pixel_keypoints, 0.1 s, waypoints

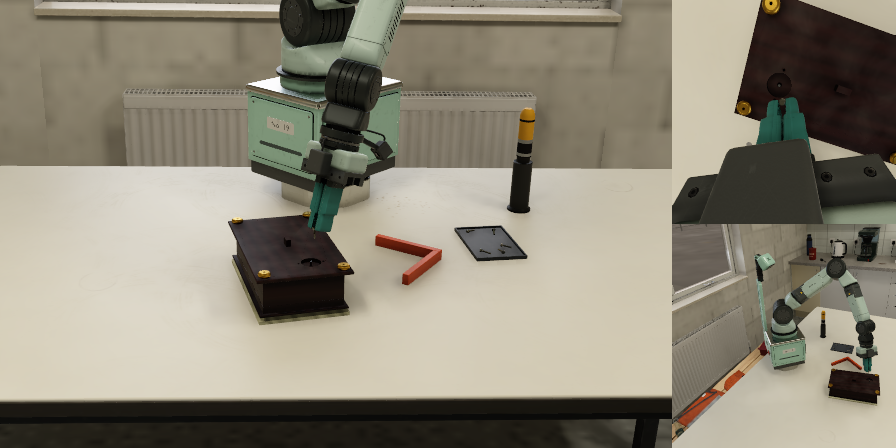R -24 -2 1527, -23 96 16, -70 -28 66, 6. Camera 710, 2 -93 -38

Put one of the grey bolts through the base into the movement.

R492398496475509493467503491
